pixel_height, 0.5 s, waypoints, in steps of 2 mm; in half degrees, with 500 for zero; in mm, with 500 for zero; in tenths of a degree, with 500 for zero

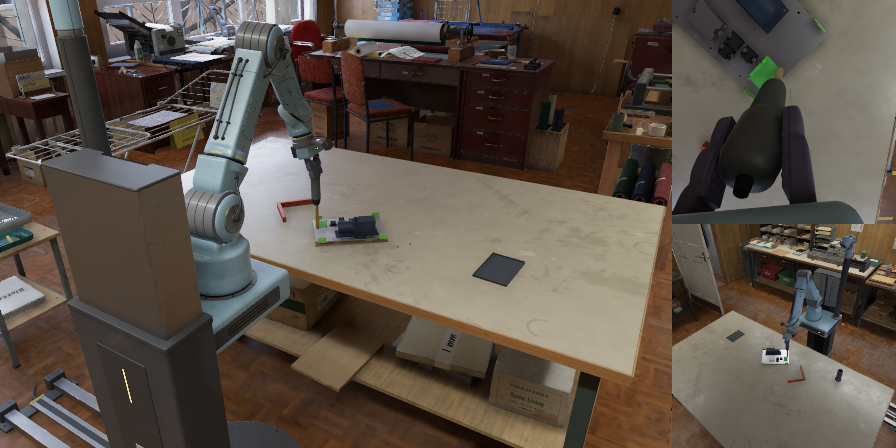R -81 575 1512, 23 97 -12, -44 -1 -90, 34. Base. Camera 1543, -1 44 90, 100 2 0

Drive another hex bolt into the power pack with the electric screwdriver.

R311157509500500500485
